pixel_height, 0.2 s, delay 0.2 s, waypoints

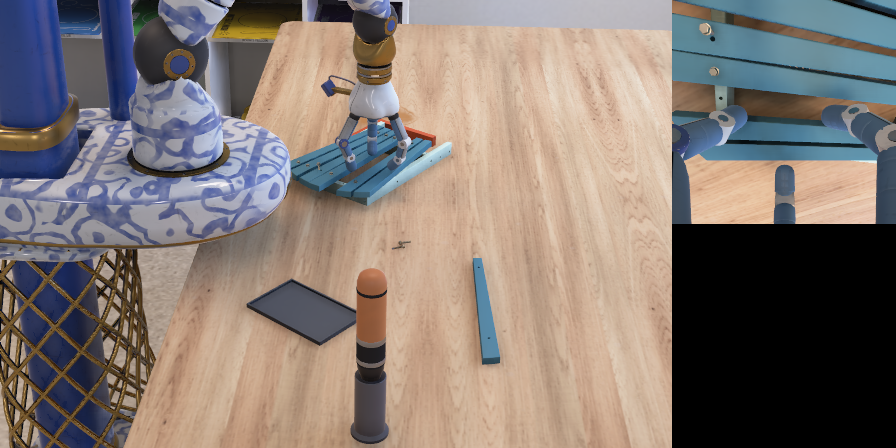R 65 848 1781, 0 100 0, 87 0 50, 65, tips 0 -42 147, 37 21 147, -31 19 145. Base. Camera 903, 0 48 88, 100 0 0

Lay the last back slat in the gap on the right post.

R363123106500501501515t500494500i505503500m490505502 B500500500
